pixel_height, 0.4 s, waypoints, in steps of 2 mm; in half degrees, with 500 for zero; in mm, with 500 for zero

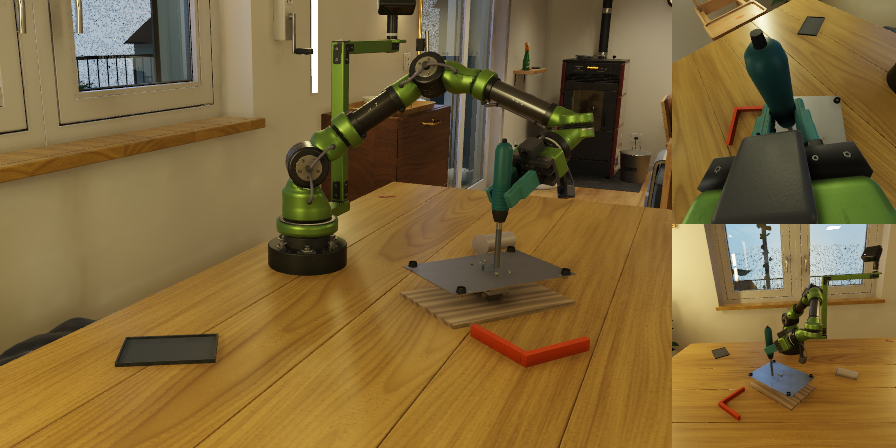R 292 274 1231, -71 49 -51, -58 0 81, 30. Camera 1244, 0 26 97, 100 -1 0

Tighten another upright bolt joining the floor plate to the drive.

R502195484499499500470
